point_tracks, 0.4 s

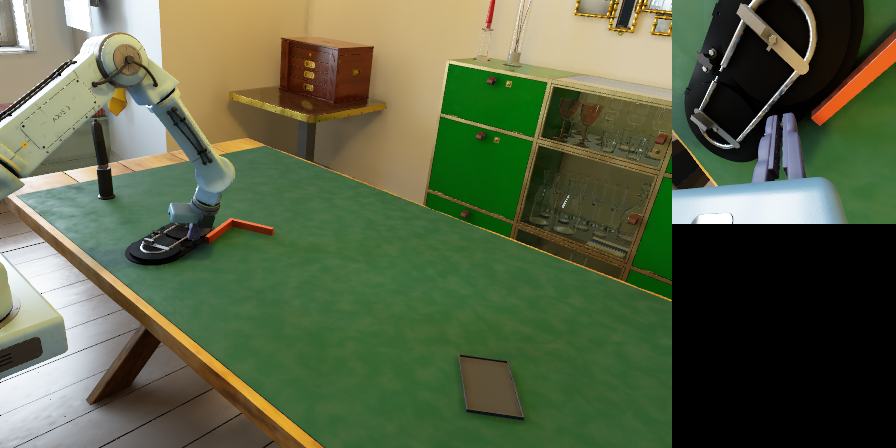R -355 26 1334, -39 73 55, 82 2 57, 4. Base. Camera 640, 8 -91 -42
0: (206.6, 197.1, 1.268)
1: (189.5, 233.2, 1.327)
2: (198.9, 233.3, 1.341)
base: (0.000, 0.000, 0.000)

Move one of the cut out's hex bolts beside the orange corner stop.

0: (206.8, 195.8, 1.266)
1: (190.4, 232.1, 1.326)
2: (198.2, 232.2, 1.338)
